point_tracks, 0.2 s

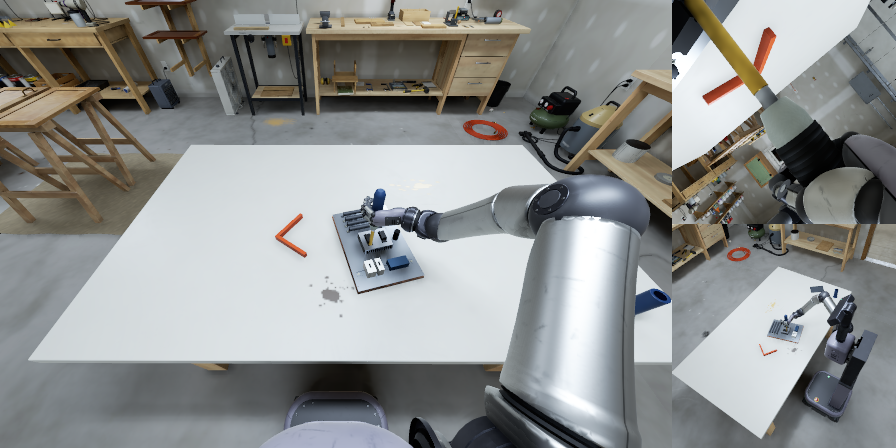R 99 -59 665, -37 -65 67, -91 39 -13, 0, tips 14 55 98, 18 60 105, 4 33 102, -10 44 100. Base. Head 0 50. Camera 1406, 0 -65 -76
0: (391.5, 230.4, 0.584)
1: (372.5, 201.2, 0.666)
2: (366.2, 203.8, 0.663)
3: (0.014, 0.055, 0.098)
4: (0.018, 0.060, 0.105)
5: (0.004, 0.033, 0.102)
6: (-0.010, 0.044, 0.100)
base: (0.000, 0.000, 0.000)
head: (-0.001, 0.866)

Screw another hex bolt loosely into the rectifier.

0: (392.0, 229.6, 0.579)
1: (372.8, 200.1, 0.660)
2: (366.5, 202.7, 0.658)
3: (0.016, 0.067, 0.091)
4: (0.017, 0.054, 0.103)
5: (0.005, 0.028, 0.100)
6: (-0.010, 0.044, 0.101)
